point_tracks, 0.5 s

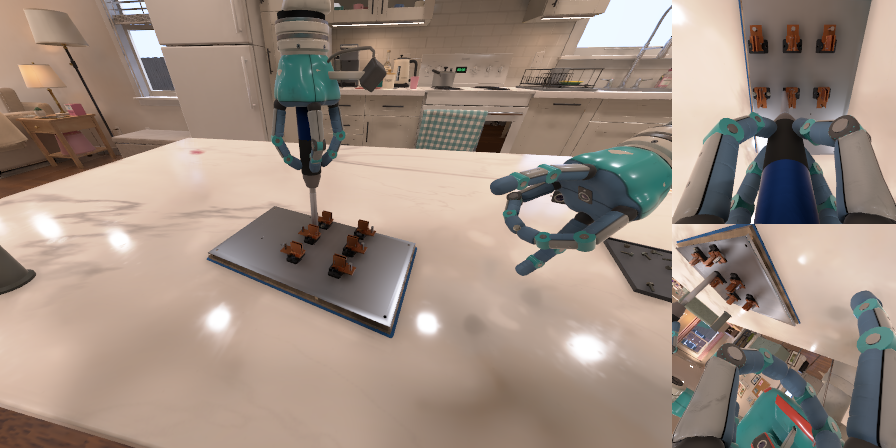R 206 11 259, -81 54 24, 12 55 -82, 0, tips 0 -5 110, 75 0 122, 0 6 110, -75 0 122. L -37 -95 335, 1 83 56, 33 52 -79, 24, tips 0 19 121, 18 0 121, 0 -18 121, -19 0 122. Base. Camera 263, 0 -83 -56
0: (630.7, 171.1, 0.230)
1: (507.2, 227.6, 0.267)
2: (520.8, 237.8, 0.250)
3: (0.000, -0.005, 0.110)
4: (0.075, 0.000, 0.122)
5: (0.000, 0.006, 0.110)
6: (-0.075, 0.000, 0.122)
10: (303.5, 60.7, 0.268)
11: (314.0, 164.3, 0.318)
12: (306.8, 155.6, 0.352)
13: (0.000, 0.019, 0.121)
14: (0.018, 0.000, 0.121)
15: (0.000, -0.018, 0.121)
16: (-0.019, 0.000, 0.122)
base: (0.000, 0.000, 0.000)

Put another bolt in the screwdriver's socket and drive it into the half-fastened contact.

0: (630.3, 171.0, 0.230)
1: (507.1, 227.5, 0.267)
2: (520.6, 237.7, 0.251)
3: (0.000, -0.003, 0.108)
4: (0.076, 0.000, 0.121)
5: (0.000, -0.001, 0.105)
6: (-0.076, 0.000, 0.122)
10: (310.2, 3.0, 0.235)
11: (331.5, 126.2, 0.284)
12: (323.0, 124.8, 0.308)
13: (0.000, -0.009, 0.102)
14: (-0.021, 0.000, 0.089)
15: (0.000, 0.021, 0.089)
16: (0.020, 0.000, 0.089)
